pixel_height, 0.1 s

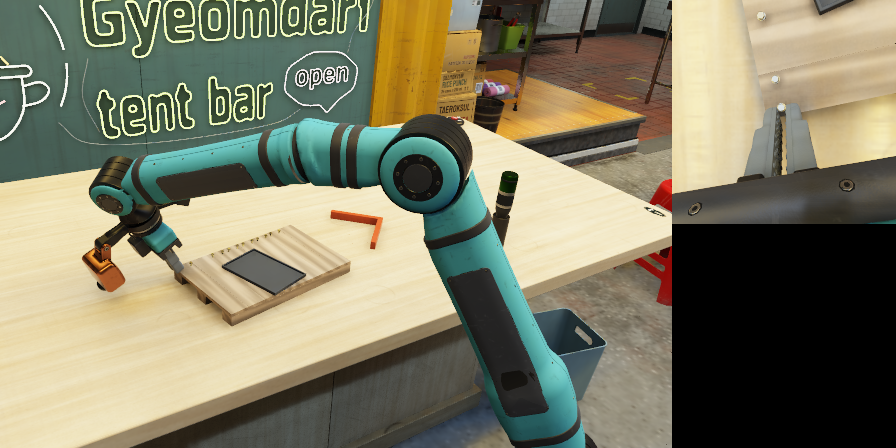R -279 681 1059, 31 90 30, 69 1 -73, 6. Base. Camera 725, 3 47 88, 100 -7 0

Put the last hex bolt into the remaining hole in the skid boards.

R174264042500500500494 B500500500
